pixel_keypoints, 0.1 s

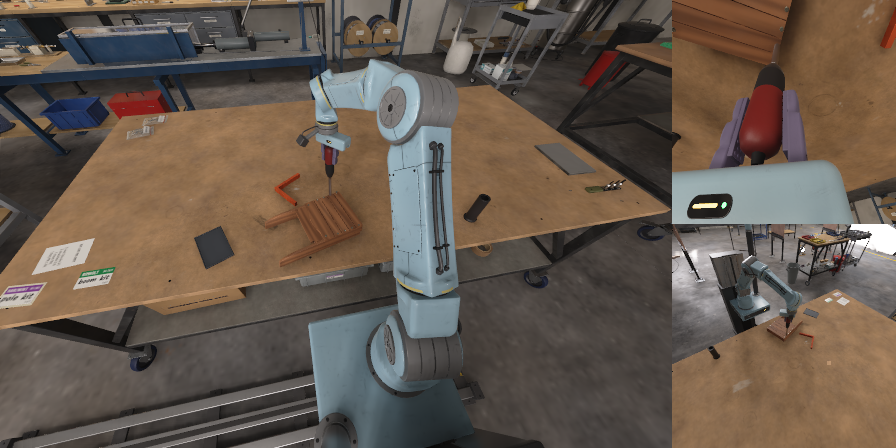R -34 -222 737, -5 66 75, -83 -45 34, 30. Base. Camera 676, 0 -61 -79

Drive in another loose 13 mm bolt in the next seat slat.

R490345505491401511487398497
